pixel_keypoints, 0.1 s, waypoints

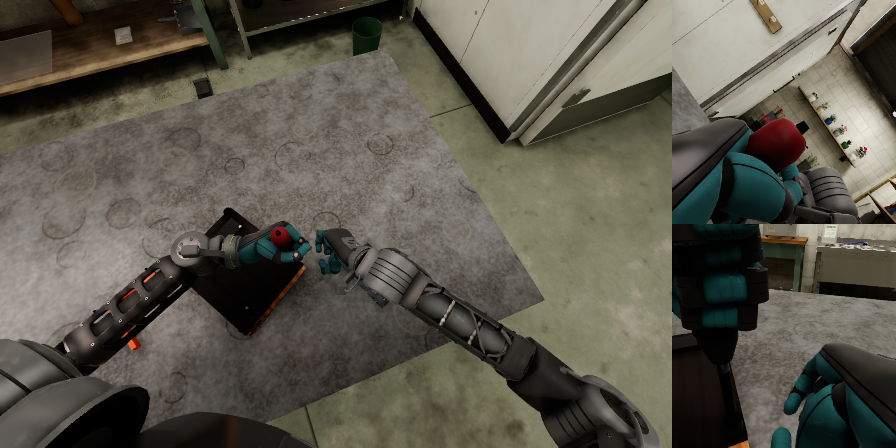R -39 79 660, -48 43 77, -24 -90 35, 7, tips 18 32 107, 18 63 108, 7 43 74, -10 40 66. L -47 68 514, 83 50 -24, -55 79 -28, 0, tips 35 -62 103, 20 -36 70, 5 -35 70, -9 -31 64. Base. Camera 738, 0 -36 -93

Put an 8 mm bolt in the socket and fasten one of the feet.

R509519501484555502482543498t500500500i500500500m500500499r500500500 L423505503470561505476548504t500498500i502490485m501491489r499490490 B500500500
